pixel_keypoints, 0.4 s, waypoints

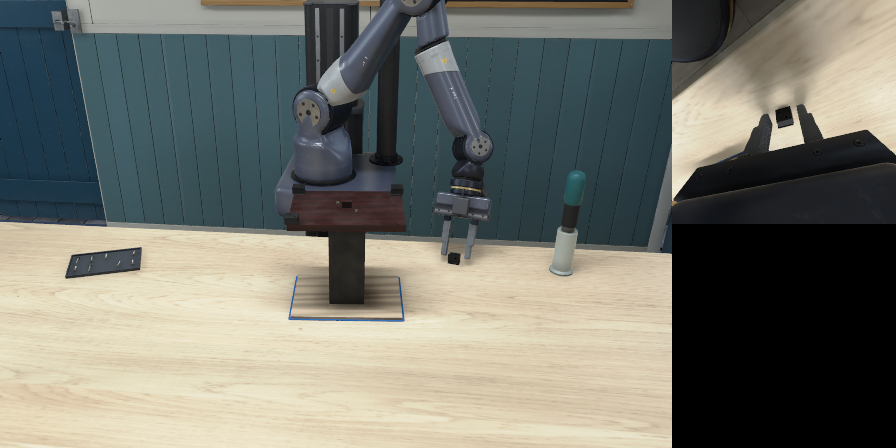R 256 59 1327, -15 99 2, 93 15 -33, 38. Base. Camera 649, -1 -90 -43

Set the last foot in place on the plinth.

R629464528605538503632545503 B500500500
